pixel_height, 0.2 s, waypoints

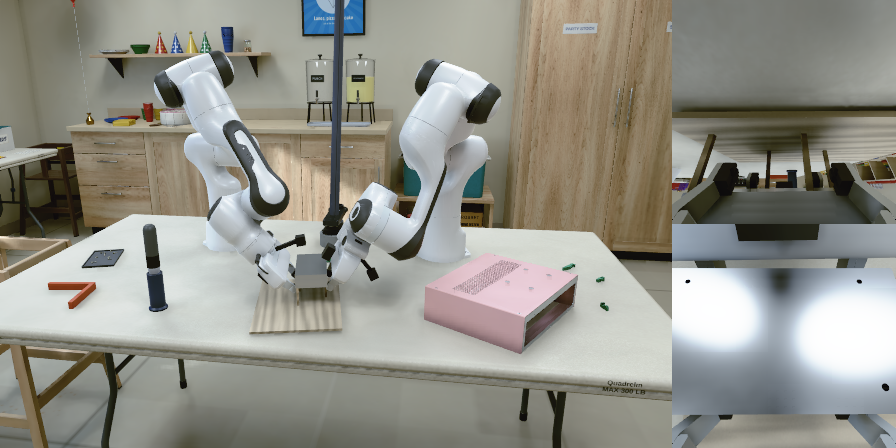R -118 563 1335, 69 72 2, 2 0 -100, 80. L -22 561 1339, -51 86 -2, 3 -1 -100, 80. Camera 617, 0 29 96, 100 1 0

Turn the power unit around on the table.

R295280052499499499500 L328278053500500500500
